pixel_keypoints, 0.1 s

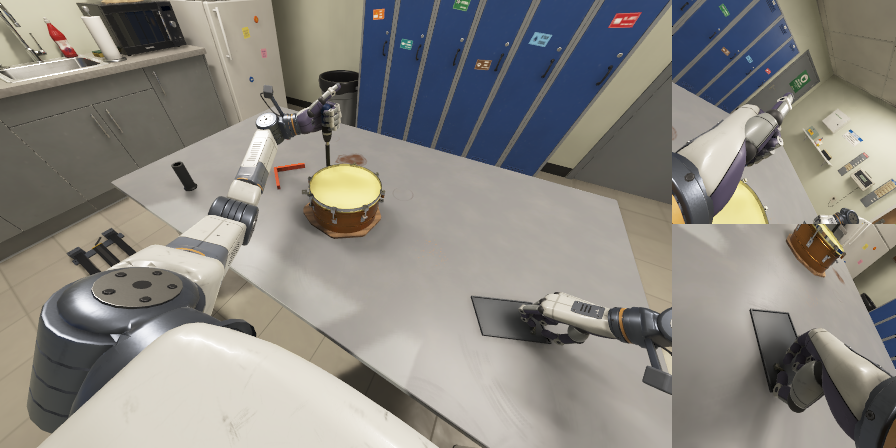R 464 244 520, 0 67 74, -65 -56 51, 4, tips 18 33 106, 18 61 107, 6 43 74, -10 40 66, -21 39 60. L 21 -301 622, 84 34 -43, -53 72 -45, 0, tips 66 -95 80, 22 -36 68, 5 -34 65, -11 -31 64, -27 -37 69. Base. Head 32 48. Camera 559, 0 -67 -74

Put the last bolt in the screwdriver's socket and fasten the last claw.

R738625499705663496691648503t500500500i500500500m500500500l500500500 L473327496505338495508332495t499499500i500500497m500496495r500497494l500499497 B500500500
